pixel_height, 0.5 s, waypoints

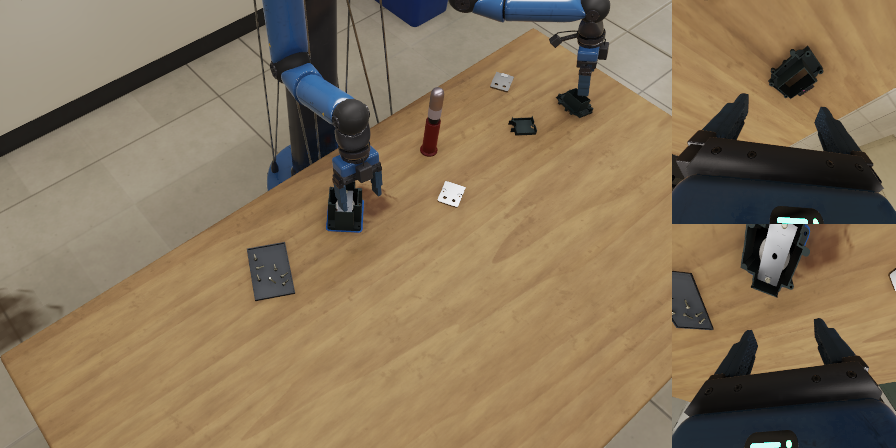R 48 1202 940, 10 98 -18, 87 0 49, 80. L 679 1239 1375, 19 98 -8, 36 0 93, 94. Base. Camera 1359, -1 81 58, 100 1 0

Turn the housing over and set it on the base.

R359196157 L586085101503500507500 B500500500
